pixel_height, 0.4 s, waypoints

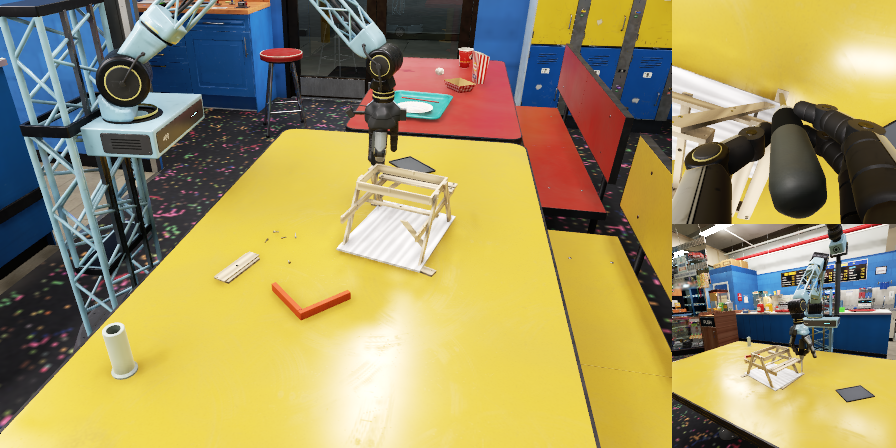R 126 576 1403, 0 100 5, 16 -5 99, 23, tips 0 -21 175, 30 19 177, 0 25 178, -30 95 176. Base. Camera 729, 0 49 87, 100 1 0

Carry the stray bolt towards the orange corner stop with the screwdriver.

R379158155499573501485t500523490i500479490m500482494 B500500500
